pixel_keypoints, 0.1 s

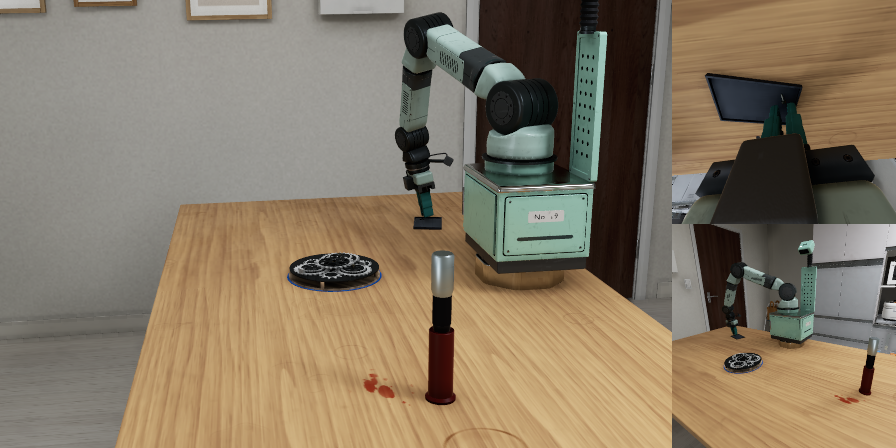R 260 -36 2288, 22 93 29, -22 -25 94, 11. Camera 594, -2 -97 -26

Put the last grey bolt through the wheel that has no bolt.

R581424500591485500587481500
